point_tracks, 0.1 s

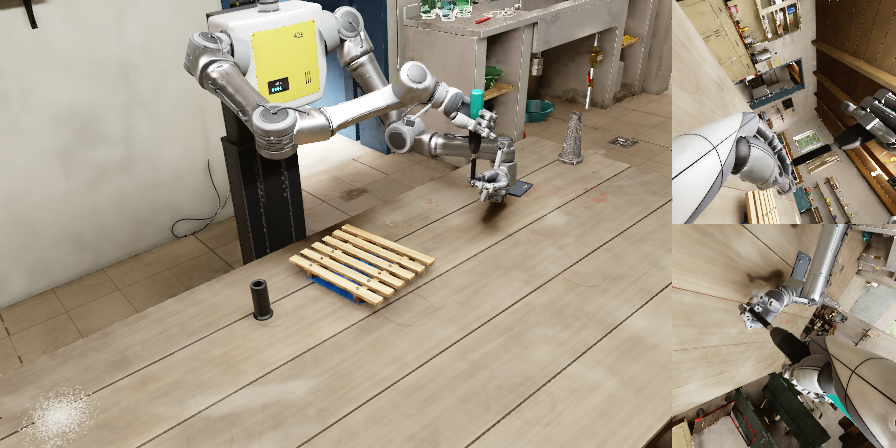R 374 -212 1407, 70 53 -48, 54 3 84, 0, tips 25 83 120, 25 78 91, 6 49 78, -12 46 76. L 351 -104 1532, -88 3 -47, -43 -45 78, 0, tips 19 -45 122, 20 -56 123, 7 -49 68, -11 -46 60. Base. Camera 876, -7 -86 -50
0: (452.7, 110.9, 1.464)
1: (492.0, 132.4, 1.398)
2: (494.7, 133.7, 1.415)
3: (0.025, 0.083, 0.120)
4: (0.025, 0.078, 0.091)
5: (0.006, 0.049, 0.078)
6: (-0.012, 0.046, 0.076)
10: (506.3, 182.8, 1.588)
11: (469.1, 181.1, 1.539)
12: (473.8, 184.2, 1.524)
13: (0.019, -0.045, 0.122)
14: (0.020, -0.056, 0.123)
15: (0.007, -0.049, 0.068)
16: (-0.011, -0.046, 0.060)
base: (0.000, 0.000, 0.000)

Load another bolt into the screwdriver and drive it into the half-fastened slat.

0: (451.8, 110.6, 1.467)
1: (490.8, 132.0, 1.401)
2: (493.6, 133.3, 1.418)
3: (0.028, 0.096, 0.109)
4: (0.025, 0.075, 0.088)
5: (0.006, 0.049, 0.074)
6: (-0.012, 0.047, 0.073)
10: (506.2, 182.5, 1.587)
11: (468.9, 180.8, 1.539)
12: (473.7, 183.9, 1.523)
13: (0.023, -0.052, 0.119)
14: (0.021, -0.048, 0.118)
